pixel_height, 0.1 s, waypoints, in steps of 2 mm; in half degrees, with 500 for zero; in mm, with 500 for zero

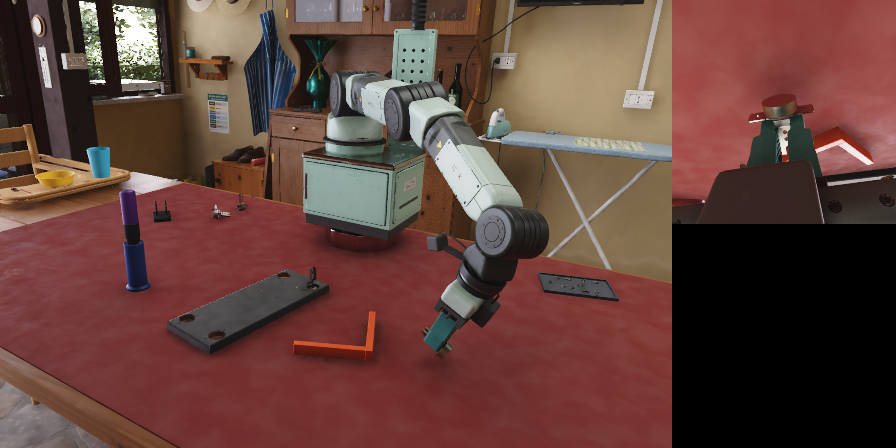R 175 431 693, -32 91 26, -61 1 -79, 12. Camera 1240, 1 33 94, 100 -2 0

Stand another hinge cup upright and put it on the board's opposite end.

R436335405509470515488
